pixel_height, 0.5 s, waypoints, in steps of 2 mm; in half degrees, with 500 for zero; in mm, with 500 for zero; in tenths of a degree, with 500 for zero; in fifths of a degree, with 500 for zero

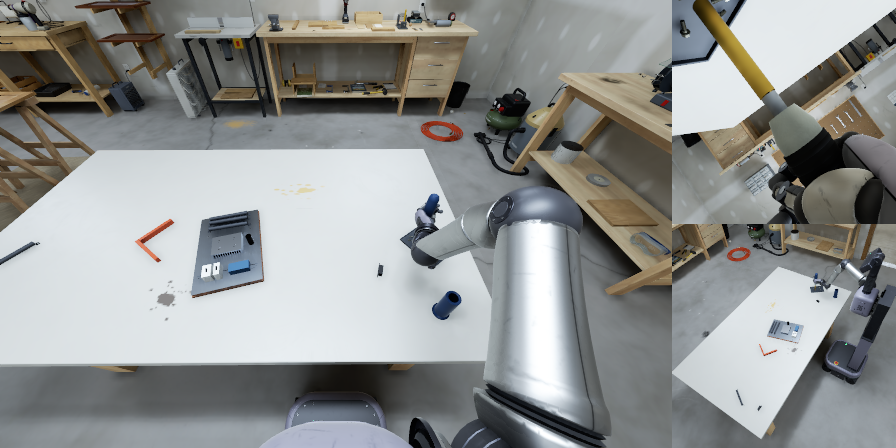R 319 531 495, 84 7 54, -54 18 82, 0, tips 14 54 98, 18 60 105, 4 32 102, -10 48 102. Base. Head 0 50. Camera 1435, 0 76 65, 100 0 0

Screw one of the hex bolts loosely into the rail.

R436214450500500500500t502517489i500495499m501495497r500500500 B500500500
